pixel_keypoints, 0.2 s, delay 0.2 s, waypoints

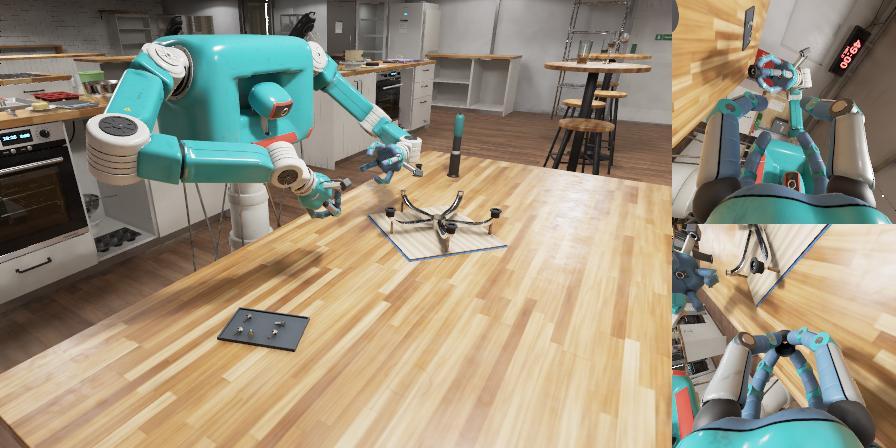R -8 -41 1019, 45 36 82, -72 69 10, 17, tips 0 -13 123, 14 0 123, 0 18 123, -16 0 123. L 101 -152 1129, -56 34 -76, 77 -13 -63, 50, tips 0 32 123, 32 0 123, 0 -31 123, -32 0 123. Base. Camera 512, 0 -91 -41

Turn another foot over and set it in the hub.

R473445508505451509500462512t500510495i483500491m500484492r518500491 L558398500547408502527416498t500500500i500500500m500499500r500500500 B500500500
